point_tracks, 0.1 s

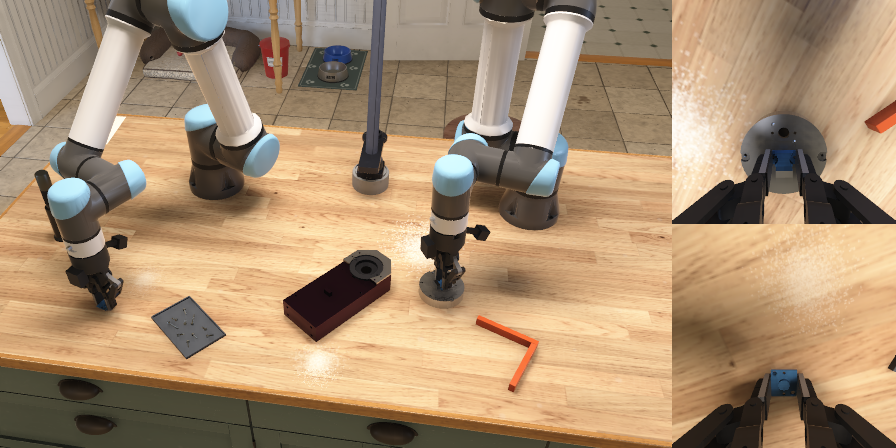R -508 161 1381, 1 77 64, 89 28 -36, 27. L 237 113 1388, 5 76 64, 33 60 -73, 26. Camera 1025, -1 -77 -64
0: (88.8, 256.0, 1.304)
1: (94.9, 293.0, 1.389)
2: (111.2, 299.9, 1.372)
10: (446.5, 233.5, 1.311)
11: (447.6, 281.4, 1.371)
12: (438.1, 267.8, 1.405)

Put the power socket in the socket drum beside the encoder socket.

0: (87.4, 251.3, 1.294)
1: (94.9, 288.9, 1.379)
2: (109.8, 295.0, 1.364)
10: (446.3, 227.6, 1.302)
11: (447.0, 276.4, 1.362)
12: (437.5, 262.9, 1.395)
